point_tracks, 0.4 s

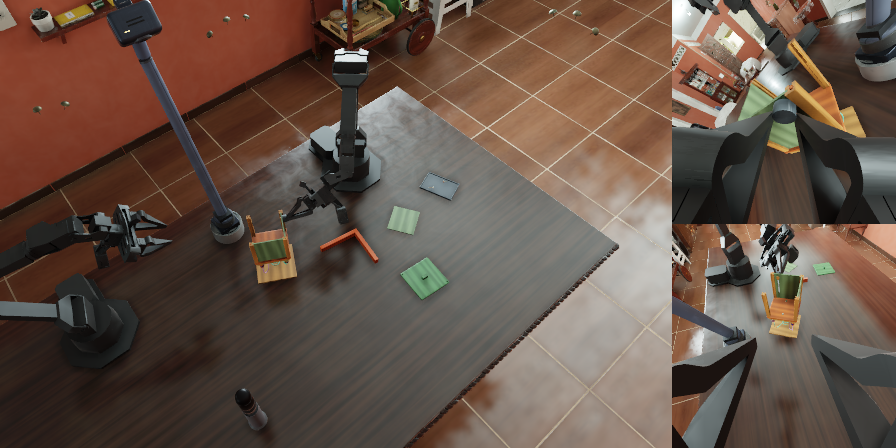R -421 27 1210, 73 8 68, 42 73 -53, 50. L -130 -18 1395, -78 63 -2, -12 -13 98, 20. Camera 1317, -3 -57 -82
0: (112.3, 230.5, 1.128)
1: (159.6, 223.5, 1.229)
2: (166.4, 244.7, 1.191)
10: (322.1, 190.2, 1.397)
11: (288.8, 215.9, 1.415)
12: (289.2, 217.6, 1.376)

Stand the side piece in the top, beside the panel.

0: (112.3, 230.6, 1.128)
1: (159.6, 223.4, 1.229)
2: (166.5, 244.8, 1.191)
10: (322.2, 190.4, 1.398)
11: (288.7, 215.8, 1.423)
12: (289.3, 218.1, 1.370)
